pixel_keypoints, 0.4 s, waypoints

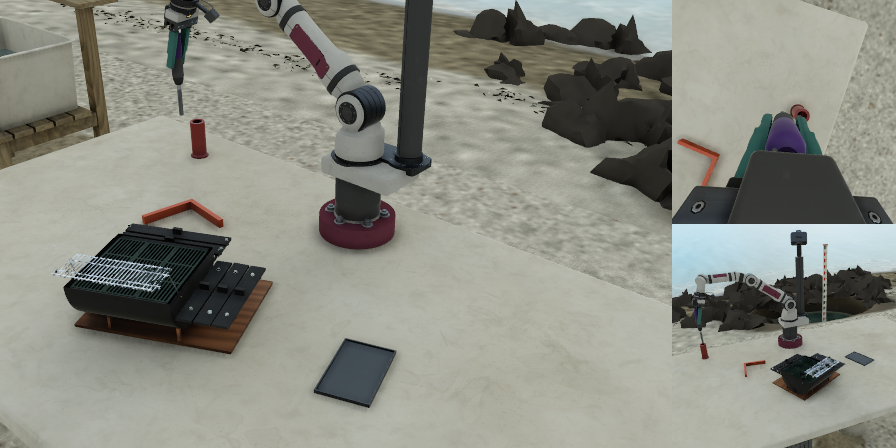R -399 -406 1887, -24 79 57, 48 -41 77, 29. Camera 839, 1 -87 -49

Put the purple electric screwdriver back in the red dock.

R361194523353260529358258517
